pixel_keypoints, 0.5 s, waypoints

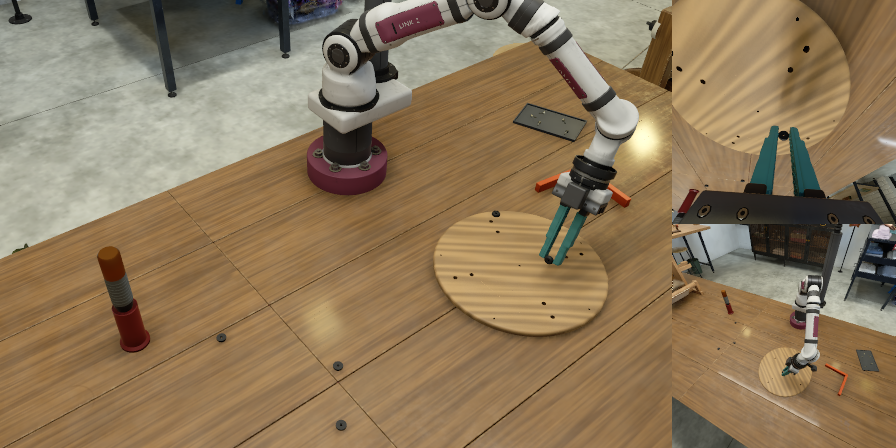R 373 52 1144, -29 88 38, 72 46 -52, 15. Camera 867, 1 -75 -67

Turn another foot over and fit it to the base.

R763427586727512548743522553
